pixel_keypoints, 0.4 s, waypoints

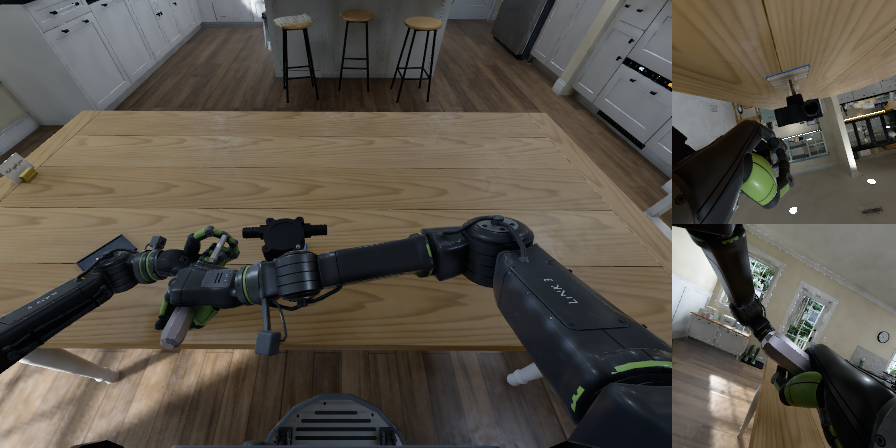R -260 158 438, -64 63 44, -77 -49 -41, 0, tips 35 65 102, 20 40 67, 5 39 67, -10 33 62, -22 32 59. L -213 19 537, 71 -67 -23, -69 -59 -41, 0, tips 18 -40 106, 19 -54 107, 7 -45 63, -10 -43 56, -22 -42 50. Base. Head 0 50. Camera 586, 0 -64 -77

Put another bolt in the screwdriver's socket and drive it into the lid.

R371584501345647501333640501t498503498i500505490m501507488r499510492l501508491 L358570501388508499396517498t501485491i504518483m500500500r500500500l501500500 B500500500
